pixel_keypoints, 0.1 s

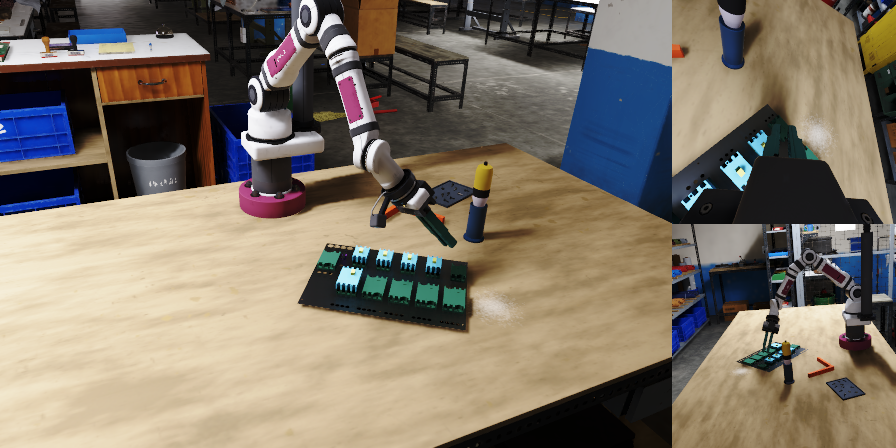R 222 33 1087, 65 65 40, 43 12 -89, 10. Camera 621, 2 -88 -47

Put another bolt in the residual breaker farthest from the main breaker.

R577430524601491529612492532
